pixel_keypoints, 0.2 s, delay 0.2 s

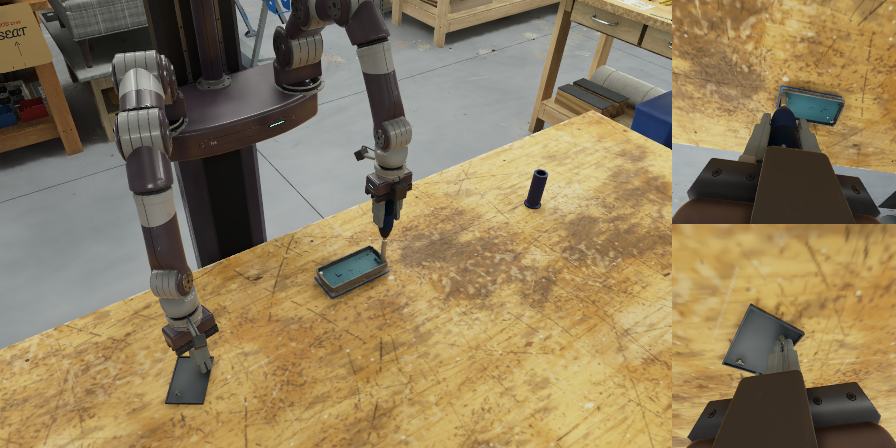R -279 293 1178, 14 83 53, 74 -44 50, 3. L 118 -17 1302, 0 76 65, -85 35 -41, 37. Base. Camera 1767, 0 -76 -65

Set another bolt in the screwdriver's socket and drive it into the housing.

R356631484362693495368686494 L550411485539481487556470484 B500500500
